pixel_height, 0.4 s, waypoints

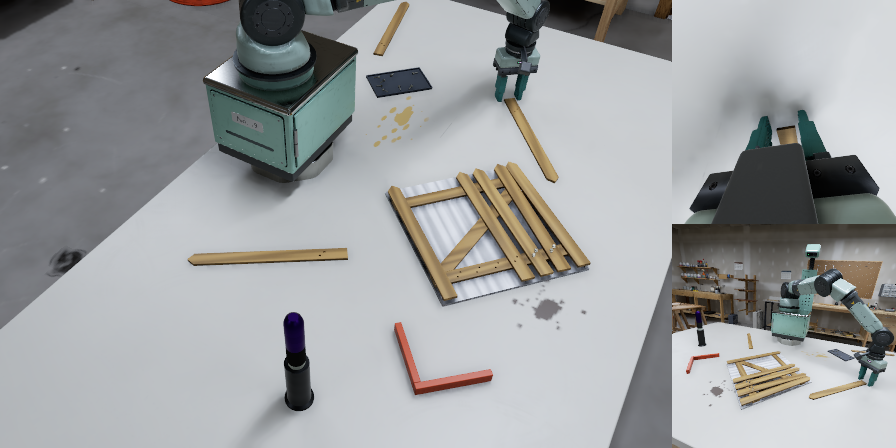R 434 946 1359, 0 100 0, 99 0 13, 39. Camera 958, 0 72 69, 100 0 0

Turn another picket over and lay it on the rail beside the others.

R509096011500500500501
